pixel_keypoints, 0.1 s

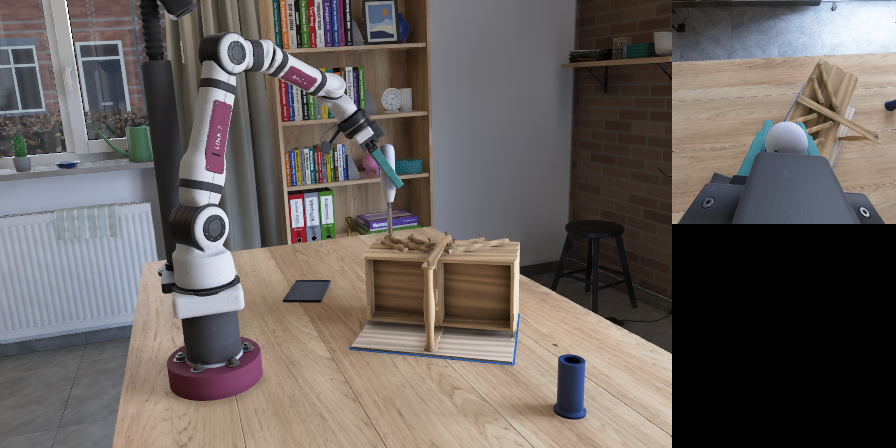R 131 -96 1308, 59 77 24, 9 23 -97, 34. Camera 523, -6 -97 -23

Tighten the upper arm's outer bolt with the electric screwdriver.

R524362486556427474557430498
